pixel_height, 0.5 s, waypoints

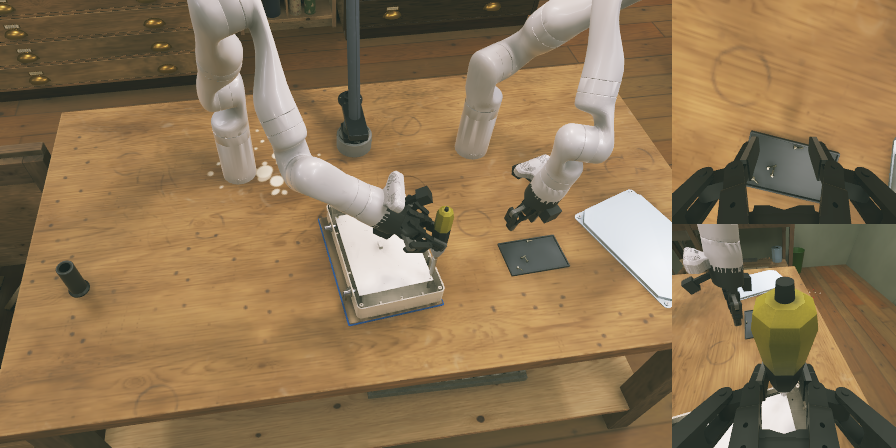R 200 917 683, 83 56 -3, -3 0 -100, 32. L 448 1055 833, -8 98 17, 90 0 43, 56. Camera 1131, 0 79 61, 100 0 0

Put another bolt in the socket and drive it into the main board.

R433234215500500500468 L528218065480529493500
